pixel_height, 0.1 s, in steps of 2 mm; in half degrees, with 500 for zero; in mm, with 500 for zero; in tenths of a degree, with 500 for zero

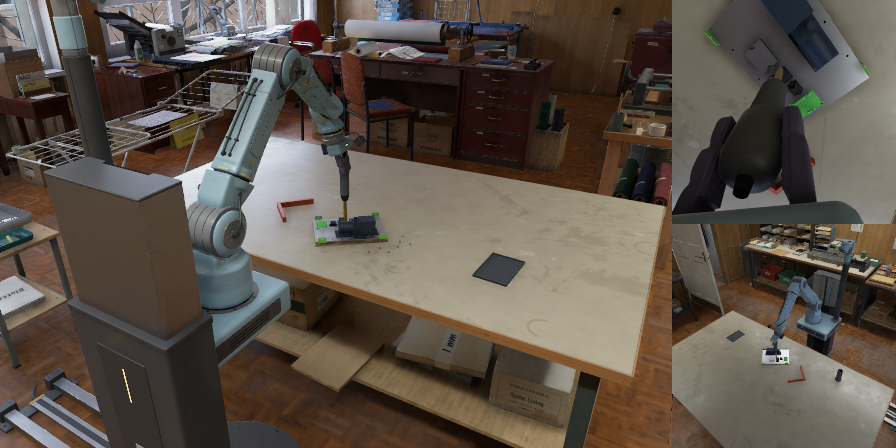R 9 575 1539, 24 97 -10, -38 0 -92, 34. Base. Camera 1543, -1 44 90, 100 2 0

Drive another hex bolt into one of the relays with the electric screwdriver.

R342170482500500500485
